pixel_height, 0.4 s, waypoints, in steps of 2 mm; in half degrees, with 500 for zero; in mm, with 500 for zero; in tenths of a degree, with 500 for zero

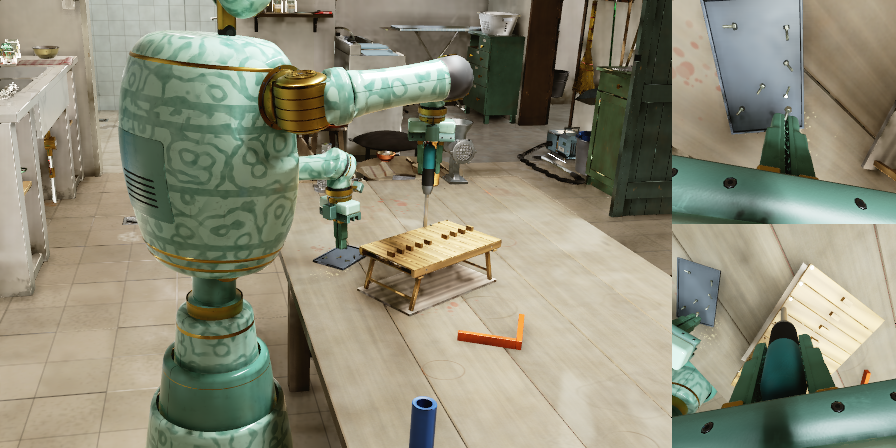R 242 476 1753, 0 100 0, 100 0 -5, 31. L 30 689 1770, 6 100 -1, 64 -5 -76, 2. Base. Camera 1507, 1 34 94, 100 -2 0

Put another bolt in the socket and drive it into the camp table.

R428169513500500500469 L360229440493510475501
